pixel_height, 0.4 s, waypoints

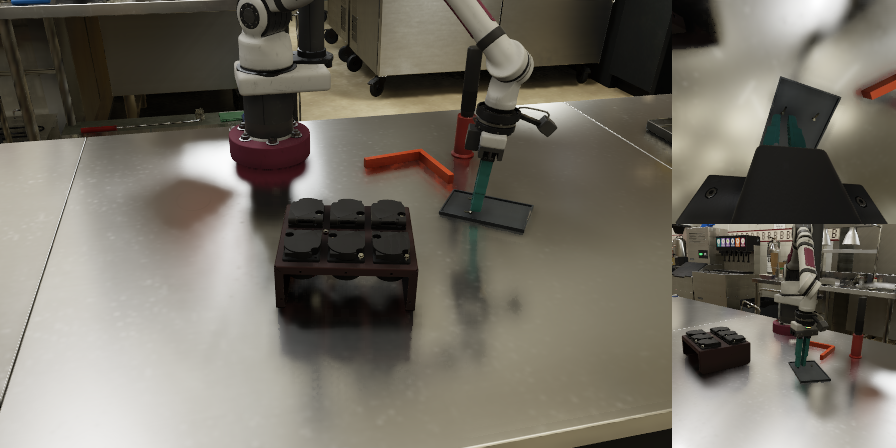R 249 504 934, -8 100 1, 21 1 98, 10. Camera 531, 0 51 86, 100 -1 0

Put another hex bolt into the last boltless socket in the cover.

R473204022497540491500
